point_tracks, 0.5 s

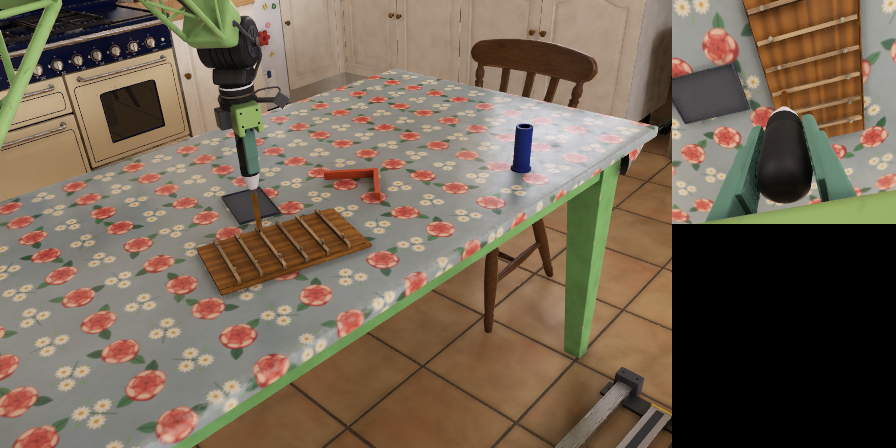R -167 -108 1159, 9 86 50, 44 42 -80, 36. Base. Camera 633, -7 -86 -50
0: (239.0, 108.2, 1.100)
1: (244.6, 162.5, 1.182)
2: (253.9, 172.4, 1.137)
base: (0.000, 0.000, 0.000)

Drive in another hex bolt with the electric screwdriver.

0: (239.5, 111.2, 1.102)
1: (248.0, 168.1, 1.170)
2: (251.3, 171.7, 1.154)
